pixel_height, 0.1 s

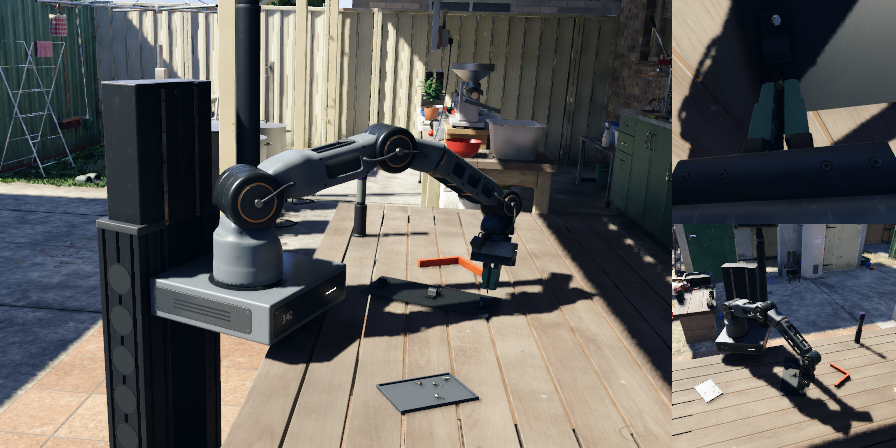R 375 524 1521, -10 97 -22, -90 1 44, 6. Base. Camera 571, 1 25 97, 100 -3 0

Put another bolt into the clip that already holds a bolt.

R488287038500500500494
